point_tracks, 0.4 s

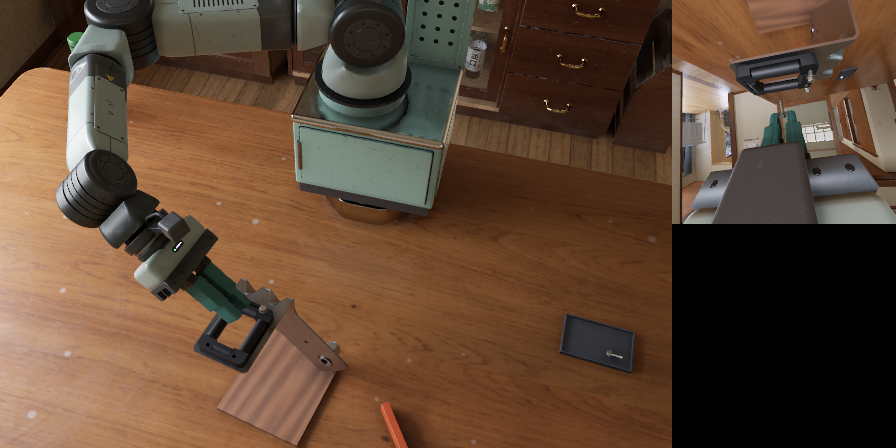R -131 107 890, 70 67 24, 44 -68 59, 11. Camera 1002, 1 -64 -77
0: (161.3, 244.4, 0.861)
1: (226.5, 315.0, 0.881)
2: (239.0, 297.1, 0.899)

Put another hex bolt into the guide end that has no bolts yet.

0: (161.1, 251.7, 0.855)
1: (228.9, 319.6, 0.878)
2: (237.2, 307.8, 0.889)
